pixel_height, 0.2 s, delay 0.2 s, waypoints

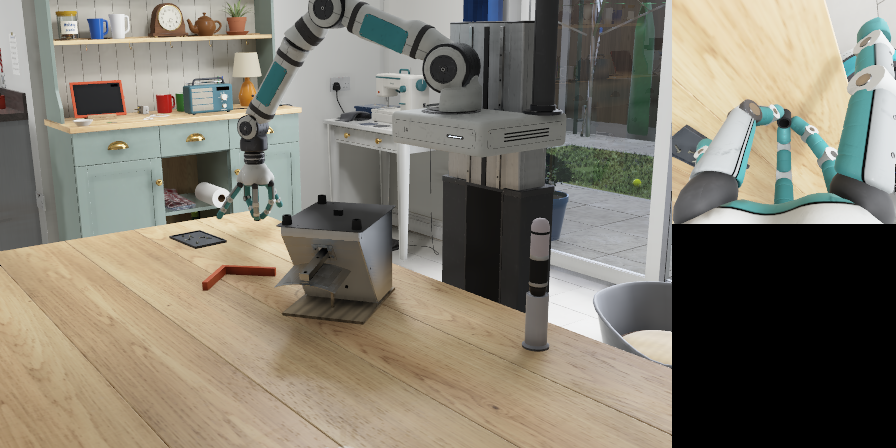R -238 531 2241, 0 100 0, 63 0 -77, 14, tips 0 -14 146, 104 -33 137, 9 12 147, -9 12 146, -104 -34 137. Base. Camera 571, -1 24 97, 100 2 0

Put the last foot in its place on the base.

R256212043500500500487t500509495i491503506m495493496r504494496l510503507 B500500500
